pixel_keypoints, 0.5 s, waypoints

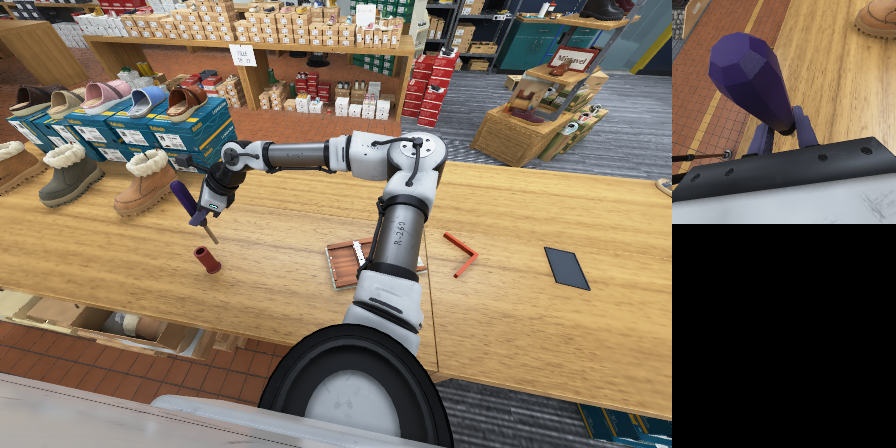R -364 -20 583, -71 58 41, -25 -74 63, 27. Base. Head 9 50. Camera 693, 0 -64 -77

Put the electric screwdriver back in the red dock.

R355447487334495505335487476 B500500500
